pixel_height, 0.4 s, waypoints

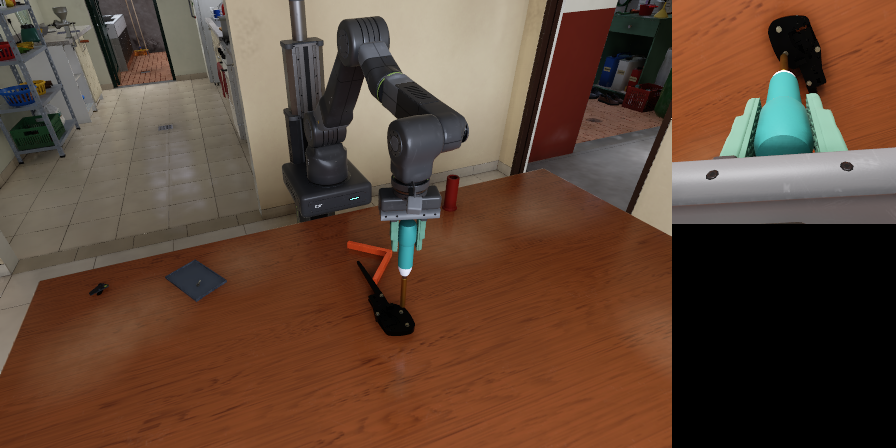R 121 487 662, 0 100 2, -100 0 -1, 37. Base. Camera 703, -2 55 84, 100 4 0

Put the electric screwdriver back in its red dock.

R408230237500500500464 B500500500
